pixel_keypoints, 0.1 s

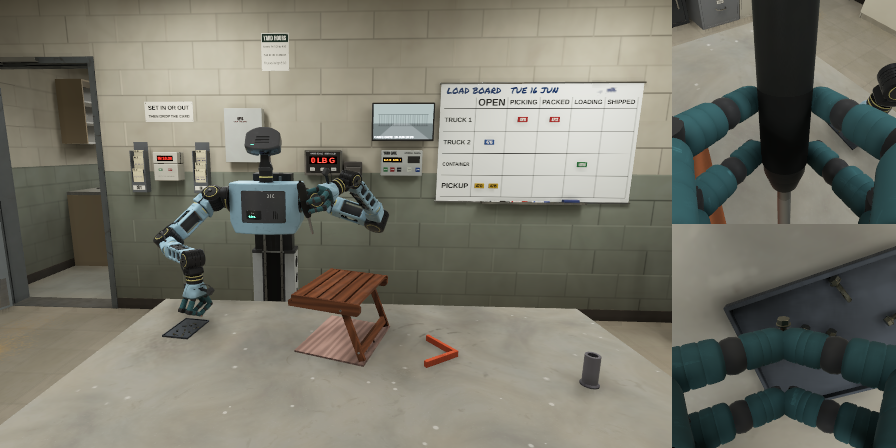R -510 341 1460, 0 98 17, -49 15 -86, 0, tips 19 -5 108, 19 5 108, -19 6 108, -19 -5 108. L -101 -65 1385, -71 47 -53, -68 -26 68, 23, tips 19 20 130, 19 -19 130, -19 -19 130, -19 20 130. Base. Camera 625, 0 -98 -18

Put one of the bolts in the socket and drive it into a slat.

R359583505363628504359630505t500503497i500495497m500494495r500506495 L484465493456486491461491500t500479492i501536479m501537477r501463478 B500500500
